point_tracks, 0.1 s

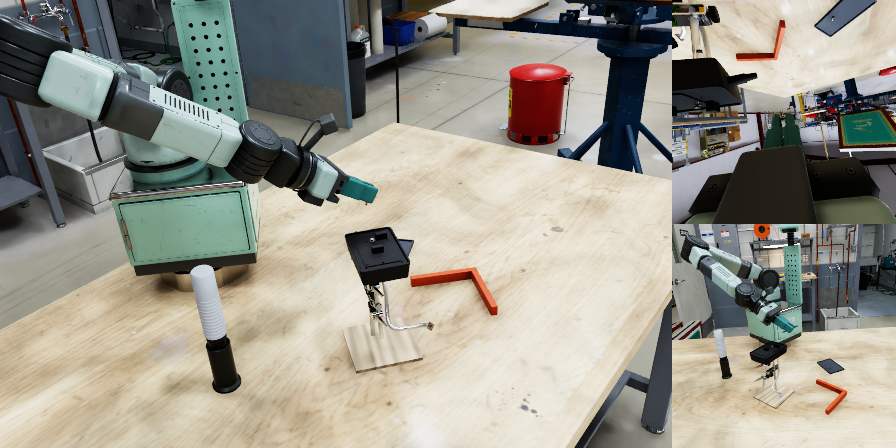R 52 -54 1075, 81 24 54, -41 -42 81, 6. Camera 727, -9 -87 -49
0: (307.1, 170.8, 1.011)
1: (369.1, 194.0, 1.064)
2: (362.2, 188.2, 1.086)

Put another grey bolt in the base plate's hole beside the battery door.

0: (294.9, 179.0, 0.996)
1: (365.3, 197.0, 1.029)
2: (361.3, 191.0, 1.049)
